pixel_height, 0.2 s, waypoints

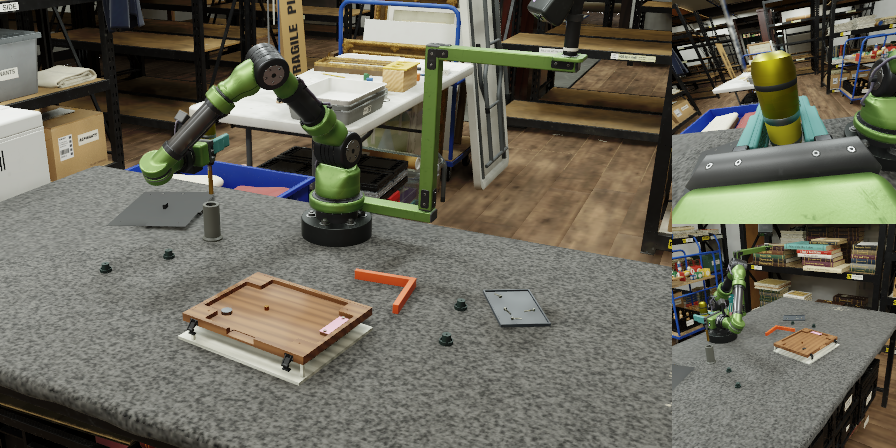R -275 496 1792, 43 -3 90, 90 -5 -43, 42. Camera 731, 0 36 93, 100 -1 0

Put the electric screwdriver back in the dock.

R214144222500499500490
